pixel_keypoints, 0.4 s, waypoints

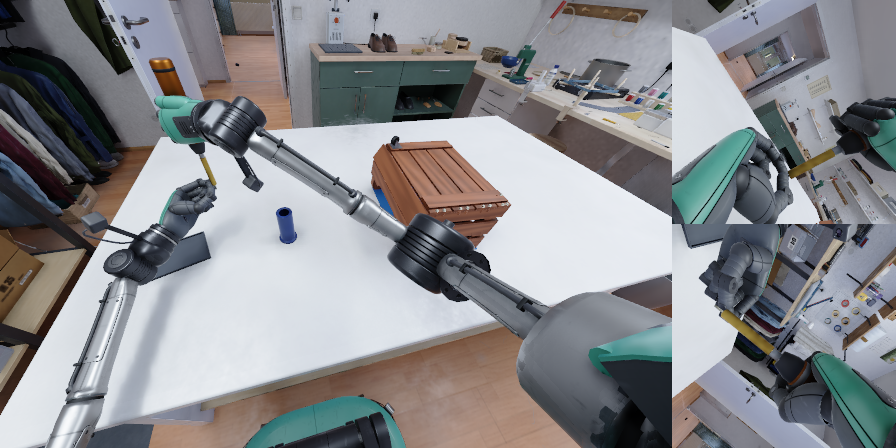R -282 -218 458, -25 -62 74, -96 26 -9, 0, tips 34 64 102, 20 39 66, 5 37 66, -9 34 62, -22 32 59. L -270 -87 509, 86 -48 18, 48 63 -61, 0, tips 17 -41 106, 19 -51 107, 6 -45 63, -10 -43 56, -22 -42 51. Base. Head -14 37. Camera 1244, 4 -67 -74

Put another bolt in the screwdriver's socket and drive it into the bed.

R348373506367341503358344503t500500500i501508491m500510493r499510493l500509489 L329478497382444497380437497t504483489i504516489m500500500r500500500l500500500 B500500500
